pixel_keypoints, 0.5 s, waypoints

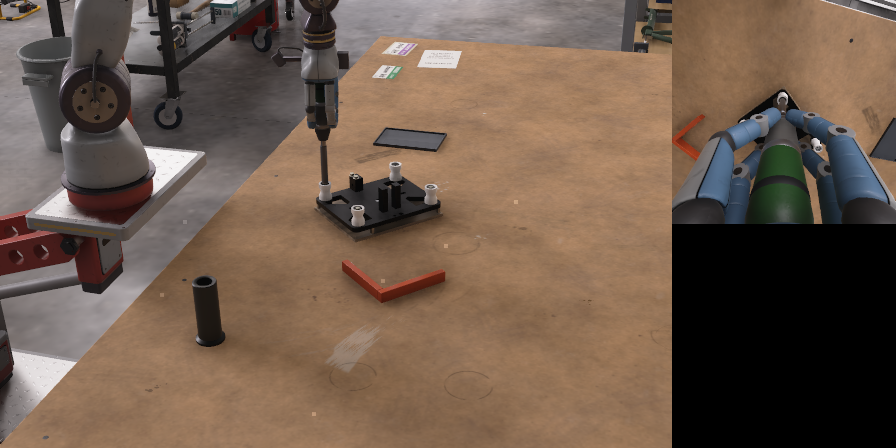R -24 -199 1961, 4 88 47, 8 -47 88, 4, tips 21 -10 144, 18 10 145, -18 4 145, -18 -7 146. Base. Camera 928, -4 -88 -46

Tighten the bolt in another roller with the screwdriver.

R483258502485351503486345500t497521488i500467478m500469477r500533477 B500500500
